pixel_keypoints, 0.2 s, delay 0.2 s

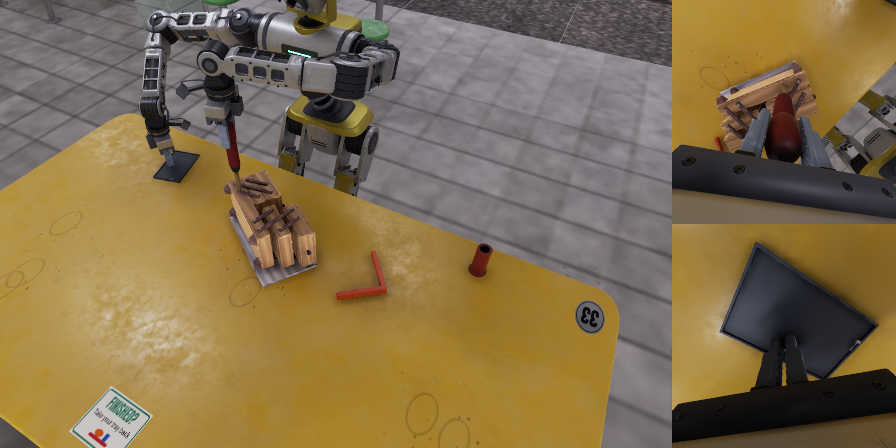R -561 -211 1556, 0 69 73, 48 64 -60, 6. L -266 -213 1142, -2 69 73, 14 -72 68, 34. Base. Camera 1008, 0 -68 -73

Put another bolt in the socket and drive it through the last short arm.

R324362500333401502335411498 L386311505395370495392378515 B500500500
